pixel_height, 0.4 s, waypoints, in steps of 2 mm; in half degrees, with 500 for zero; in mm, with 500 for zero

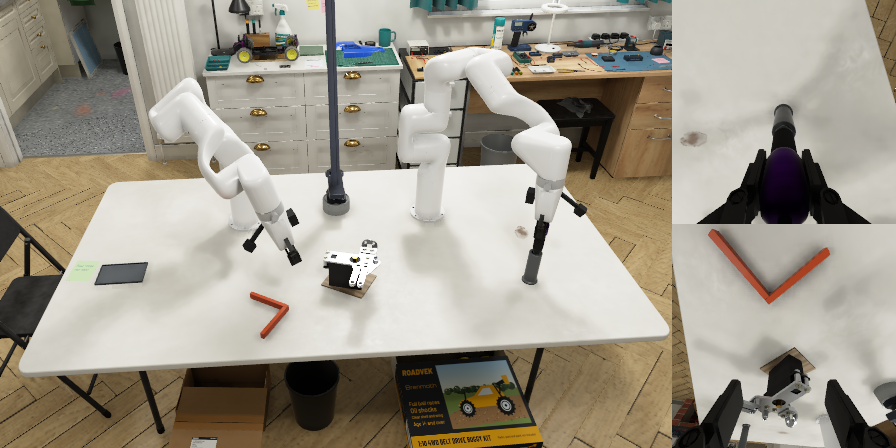R -146 983 1270, 26 96 12, -41 -1 91, 80. L 584 978 1356, 3 100 -3, -44 -1 -90, 35. Camera 1938, -1 58 82, 100 2 0

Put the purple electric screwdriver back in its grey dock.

R289249477 L540227478500500500465
